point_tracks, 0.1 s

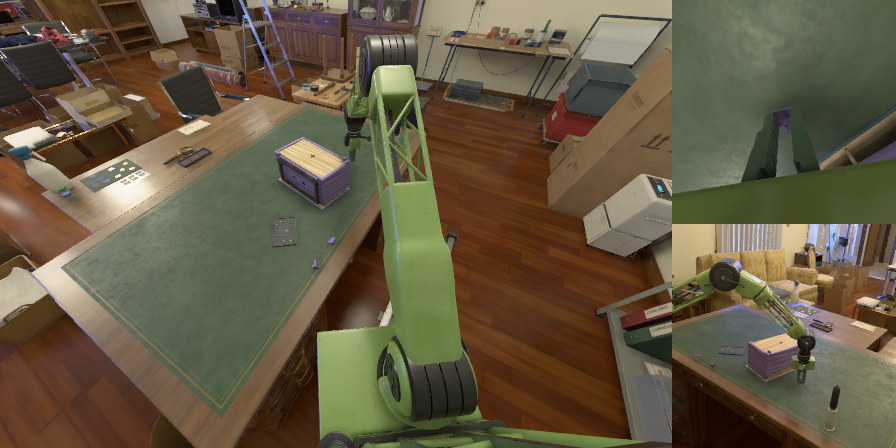R 84 -339 1185, 0 64 77, 18 76 -63, 17. Base. Head -5 50. Camera 737, 0 -64 -77
0: (352.3, 137.7, 1.092)
1: (350.1, 156.9, 1.196)
2: (351.7, 160.9, 1.173)
base: (0.000, 0.000, 0.000)
head: (-0.088, 0.874)

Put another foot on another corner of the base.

0: (348.8, 128.4, 1.058)
1: (347.4, 149.8, 1.157)
2: (348.0, 152.0, 1.144)
